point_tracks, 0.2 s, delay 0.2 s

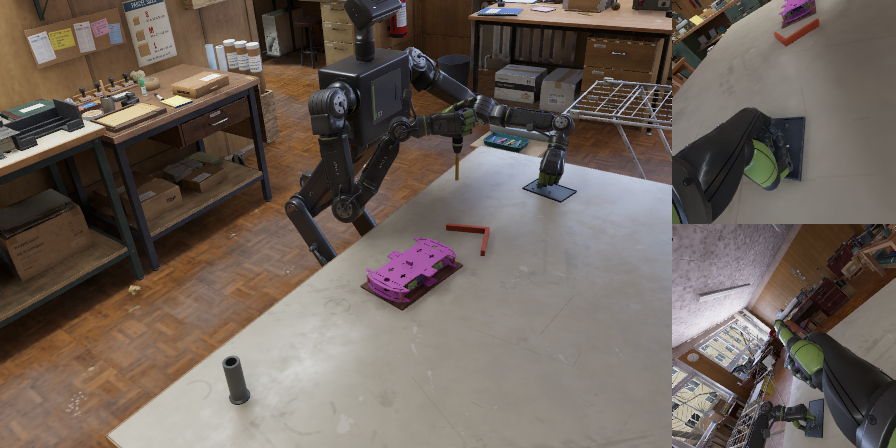R 404 -337 1723, 81 -40 43, 56 32 -76, 0, tips 67 95 80, 21 43 75, 5 41 74, -11 39 73, -28 41 73. L 704 -128 2023, -10 81 57, 36 -51 78, 0, tips 18 -40 104, 19 -54 105, 7 -43 66, -10 -40 59, -21 -40 54. Base. Camera 1759, -9 -85 -52
0: (442.2, 121.8, 1.671)
1: (469.4, 108.1, 1.730)
2: (474.4, 109.2, 1.715)
3: (0.067, 0.095, 0.080)
4: (0.021, 0.043, 0.075)
5: (0.005, 0.041, 0.074)
6: (-0.011, 0.039, 0.073)
7: (-0.028, 0.041, 0.073)
10: (549.0, 155.7, 1.954)
11: (538.5, 184.8, 2.031)
12: (538.0, 187.5, 2.015)
13: (0.018, -0.040, 0.104)
14: (0.019, -0.054, 0.105)
15: (0.007, -0.043, 0.066)
16: (-0.010, -0.040, 0.059)
17: (-0.021, -0.040, 0.054)
base: (0.000, 0.000, 0.000)

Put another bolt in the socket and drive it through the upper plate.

0: (442.4, 121.6, 1.671)
1: (469.6, 108.1, 1.730)
2: (474.7, 109.2, 1.715)
3: (0.065, 0.096, 0.079)
4: (0.022, 0.043, 0.070)
5: (0.006, 0.042, 0.070)
6: (-0.011, 0.040, 0.069)
7: (-0.028, 0.041, 0.071)
10: (548.6, 157.2, 1.958)
11: (538.1, 186.1, 2.035)
12: (537.5, 188.7, 2.019)
13: (0.018, -0.043, 0.104)
14: (0.019, -0.051, 0.105)
15: (0.007, -0.045, 0.063)
16: (-0.011, -0.043, 0.056)
17: (-0.022, -0.042, 0.051)
